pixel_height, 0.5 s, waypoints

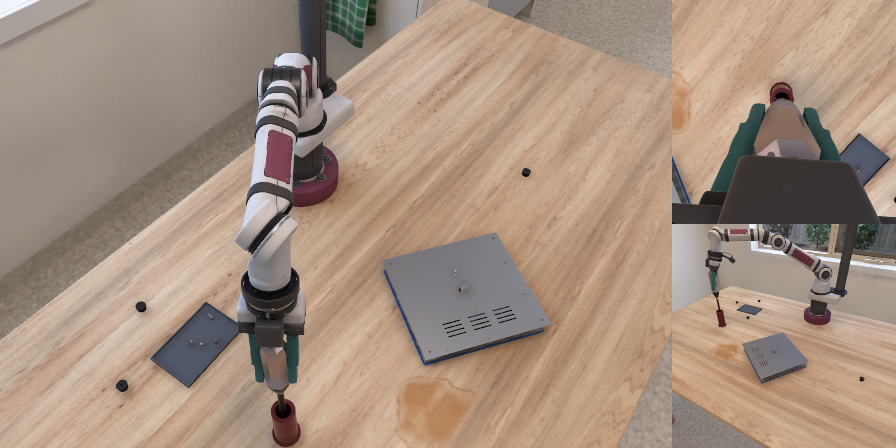R -74 747 348, -1 97 -23, -100 0 3, 33. Camera 986, 1 77 63, 100 -1 0

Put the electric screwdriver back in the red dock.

R277376222500500500467
